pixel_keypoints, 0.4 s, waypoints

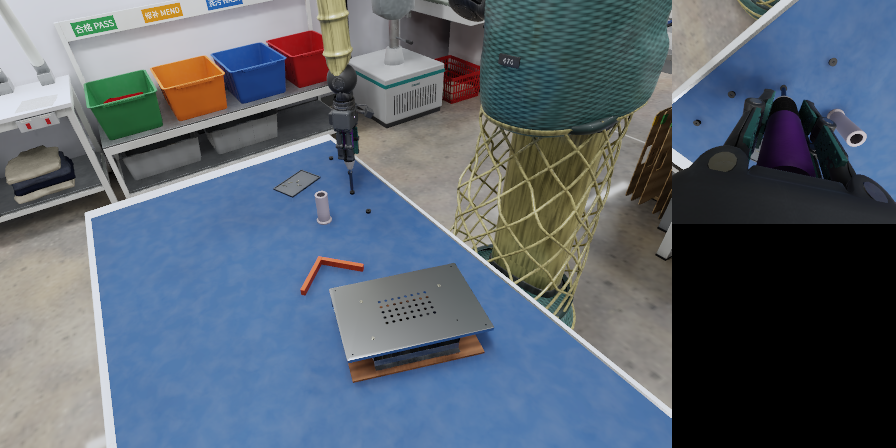R 40 -231 1376, 10 79 61, -37 59 -71, 34. Base. Camera 831, -9 -78 -61

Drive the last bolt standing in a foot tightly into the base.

R505324485511373484505383489 B500500500
